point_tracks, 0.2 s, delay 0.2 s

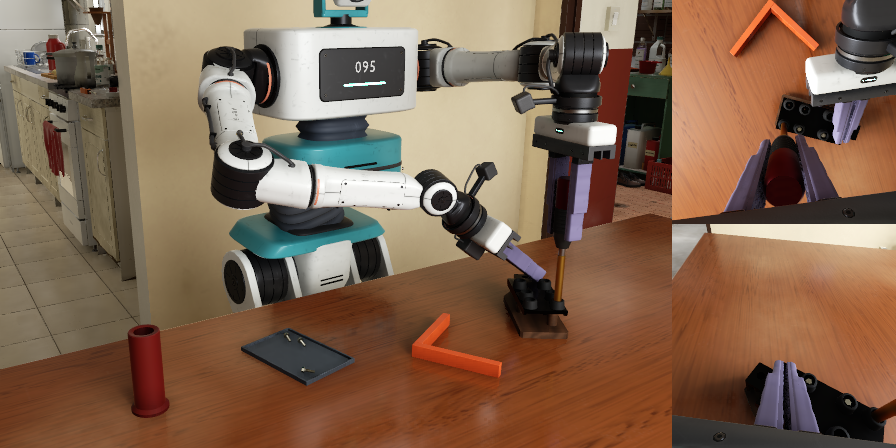R 345 83 1175, 74 51 44, 34 27 -90, 3. L 349 7 1034, 1 96 28, -34 -26 90, 32. Base. Camera 480, 0 -96 -29
0: (489.1, 236.1, 1.123)
1: (529.2, 268.8, 1.186)
2: (537.4, 273.3, 1.165)
10: (570.4, 150.1, 1.000)
11: (552.4, 223.4, 1.057)
12: (574.3, 232.5, 1.010)
base: (0.000, 0.000, 0.000)

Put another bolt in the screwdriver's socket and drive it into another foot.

0: (488.3, 240.1, 1.125)
1: (526.7, 273.6, 1.189)
2: (536.0, 278.8, 1.165)
10: (566.1, 125.7, 1.011)
11: (550.3, 200.0, 1.064)
12: (567.6, 206.7, 1.026)
